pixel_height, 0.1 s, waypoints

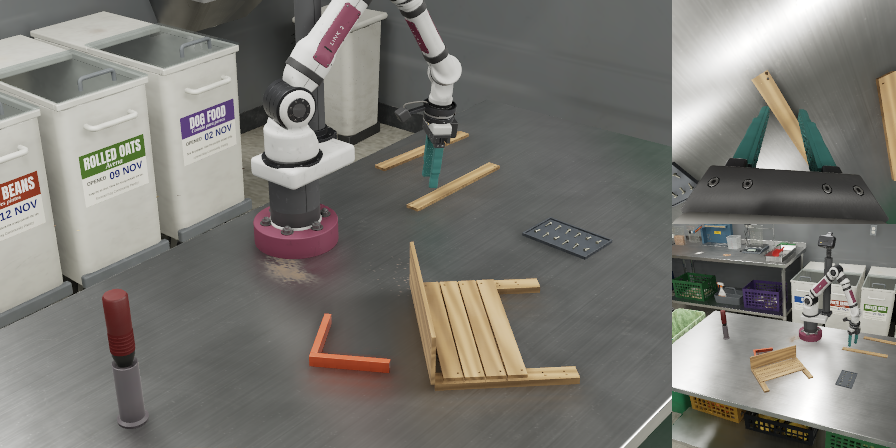R 178 899 1974, -10 99 6, -19 -8 98, 42. Camera 952, -1 45 89, 100 3 0

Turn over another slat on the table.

R426177056499482496500
